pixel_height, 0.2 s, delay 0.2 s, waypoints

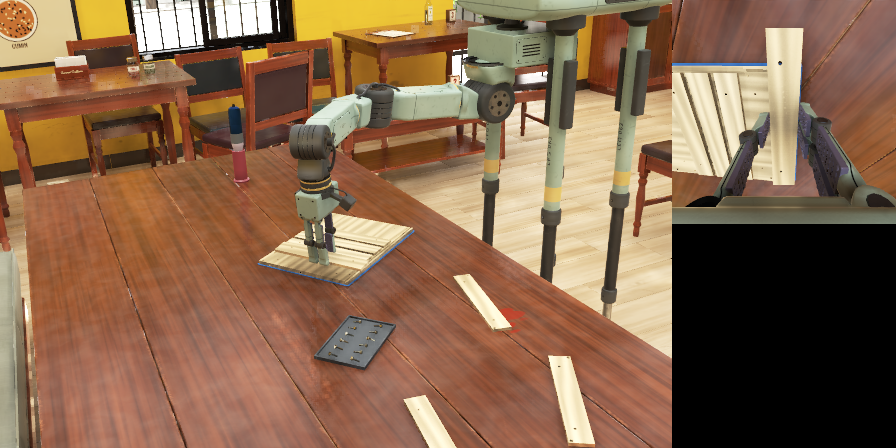R -55 628 1341, 5 99 9, -52 10 -85, 35. Base. Camera 690, -2 39 92, 100 5 0

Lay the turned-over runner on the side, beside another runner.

R323249058499501500492 B500501500
